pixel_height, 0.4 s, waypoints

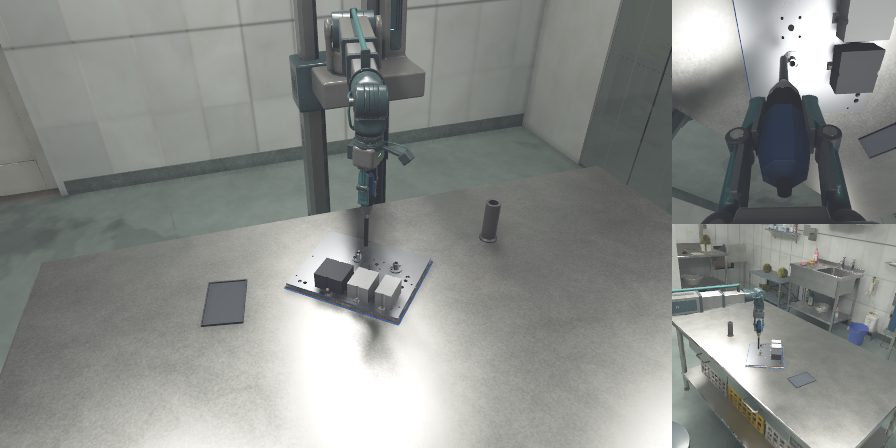R 49 628 1031, -4 100 -1, -45 -3 -89, 30. Base. Camera 831, -2 57 82, 100 4 0

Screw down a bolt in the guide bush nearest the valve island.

R365199190500500500490
